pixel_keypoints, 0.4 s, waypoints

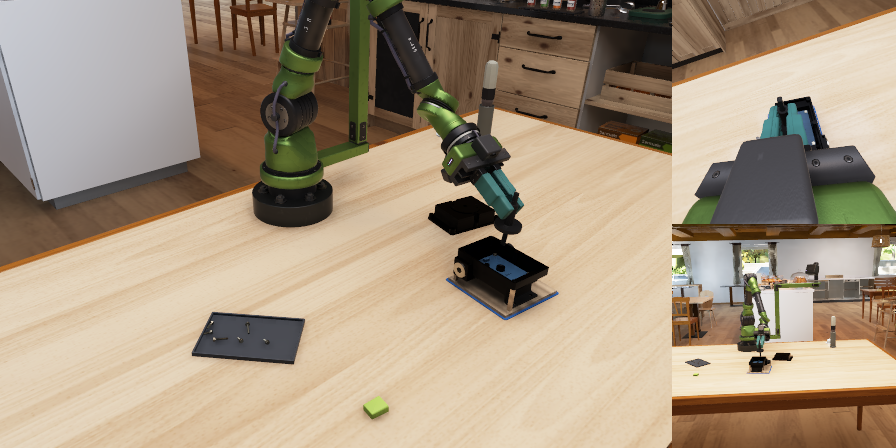R 276 -27 906, 45 80 -39, -85 26 -46, 13. Camera 553, 0 -88 -48

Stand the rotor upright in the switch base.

R622420509671495495661500501
